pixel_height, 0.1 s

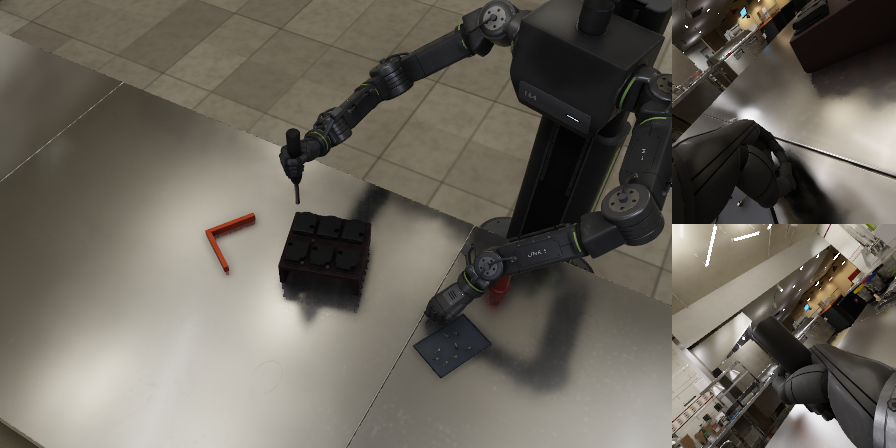R -88 1022 1007, 9 -7 -99, -99 -13 -8, 0, tips 30 53 86, 17 30 60, 5 28 59, -7 25 56, -18 24 54. L 233 1329 848, -4 100 8, 90 0 44, 0, tips 15 -34 90, 16 -45 91, 5 -37 58, -9 -34 52, -18 -33 47. Base. Camera 1326, 0 76 65, 100 0 0

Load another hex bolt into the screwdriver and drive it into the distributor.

R295172305501500500500t499502499i501508487m499509489r499512487l499510484 L438314000t500496498i500504498m500500497r500500498l500499498 B500500500
